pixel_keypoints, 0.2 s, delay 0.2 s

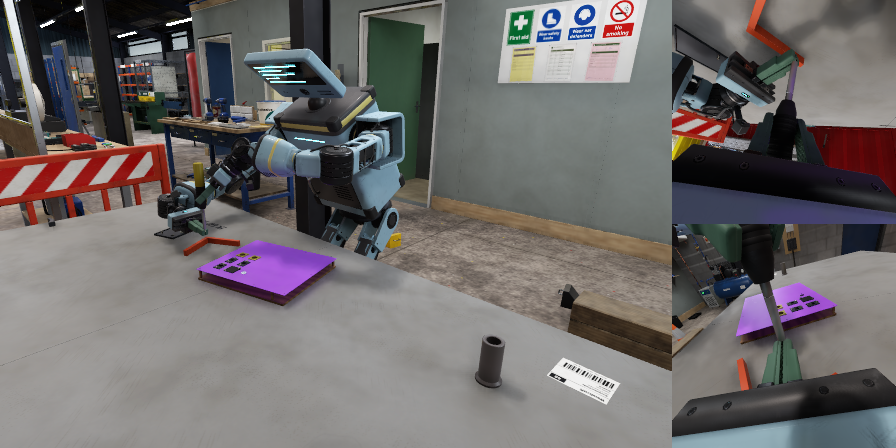R -435 24 1335, 76 42 -50, -62 25 -74, 1. L -427 -82 1292, -71 69 13, 13 32 -94, 30. Base. Camera 523, 0 -95 -32

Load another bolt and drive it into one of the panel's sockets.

R347487501369509498366510503 L389422481364461511367459490 B500500500
